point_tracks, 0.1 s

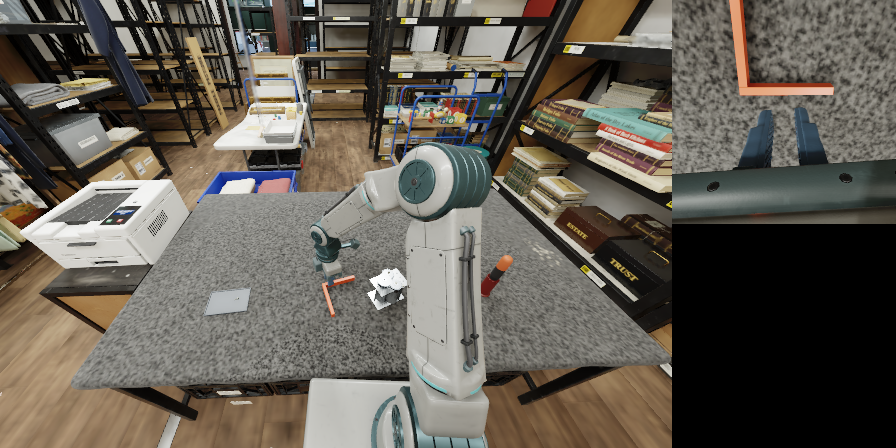R -24 185 756, 1 75 66, 38 60 -70, 19. Base. Camera 765, 0 -75 -66
0: (326.8, 254.5, 0.677)
1: (326.0, 273.6, 0.769)
2: (330.1, 282.5, 0.742)
base: (0.000, 0.000, 0.000)

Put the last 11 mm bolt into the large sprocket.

0: (308.8, 256.9, 0.683)
1: (310.2, 275.6, 0.775)
2: (313.6, 284.5, 0.748)
